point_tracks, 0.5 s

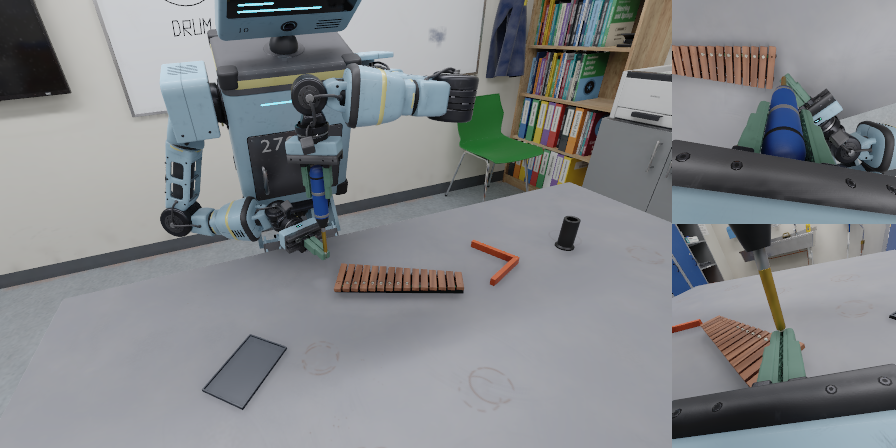R -31 74 888, 62 46 -63, -78 35 -51, 2. L -38 -72 794, 7 87 49, -96 -7 28, 34. Base. Camera 585, -7 -87 -49
0: (295.9, 229.7, 0.963)
1: (325.9, 250.9, 0.893)
2: (318.9, 254.3, 0.882)
10: (312.3, 138.1, 0.735)
11: (306.7, 190.3, 0.801)
12: (329.4, 191.5, 0.786)
base: (0.000, 0.000, 0.000)

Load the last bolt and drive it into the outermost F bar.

0: (296.0, 229.7, 0.963)
1: (325.7, 250.9, 0.893)
2: (319.3, 254.1, 0.883)
10: (313.3, 141.7, 0.738)
11: (310.1, 193.5, 0.803)
12: (326.8, 194.6, 0.792)
